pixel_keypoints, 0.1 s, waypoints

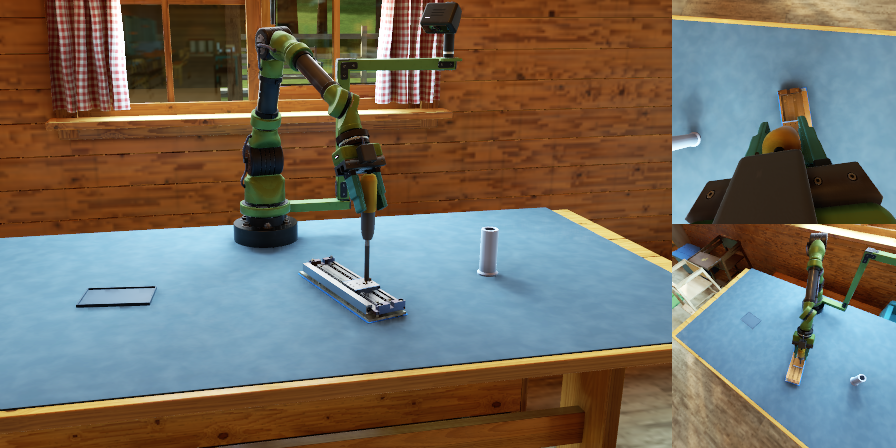R 70 -39 1463, 25 95 -18, -87 14 -48, 39. Camera 570, 0 -96 -28

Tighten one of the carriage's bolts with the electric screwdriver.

R519390500544470499523474502
